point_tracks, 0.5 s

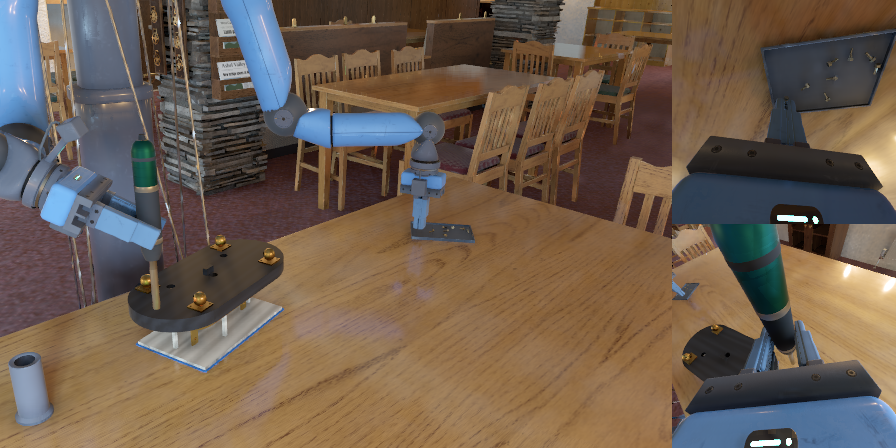R -241 9 792, 88 42 23, 9 33 -94, 31. L 198 -3 1437, -4 94 33, 92 16 -35, 2. Base. Camera 573, 3 -92 -38
0: (59.6, 189.6, 0.764)
1: (153.8, 223.3, 0.816)
2: (146.1, 236.7, 0.768)
10: (423.0, 172.4, 1.397)
11: (423.1, 222.4, 1.433)
12: (414.2, 220.9, 1.441)
base: (0.000, 0.000, 0.000)

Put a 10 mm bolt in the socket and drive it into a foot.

0: (90.8, 161.7, 0.808)
1: (176.6, 197.6, 0.850)
2: (174.9, 202.2, 0.832)
10: (408.9, 167.4, 1.339)
11: (406.0, 221.9, 1.349)
12: (397.2, 220.8, 1.347)
